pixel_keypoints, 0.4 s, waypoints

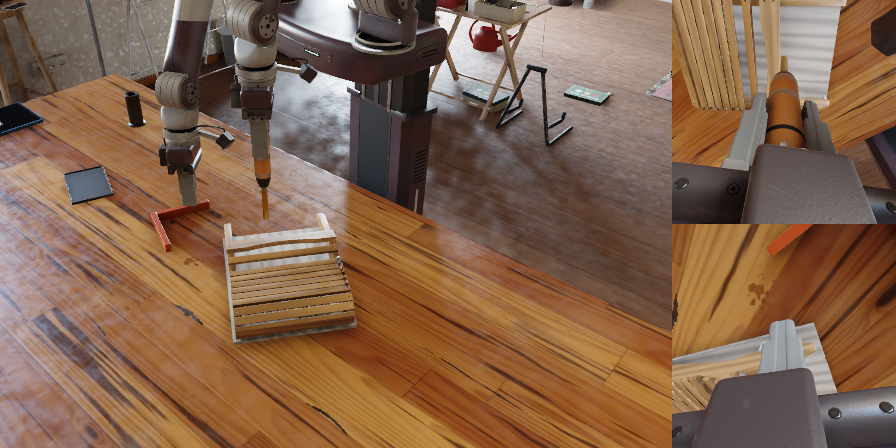R -297 -50 1287, 0 89 46, -2 -46 89, 0. L -135 -142 1142, -1 82 58, -3 -58 82, 30. Base. Camera 825, 0 -81 -58

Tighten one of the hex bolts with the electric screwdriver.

R347377501352465499354457503 L420285501425372497424387504 B482566587
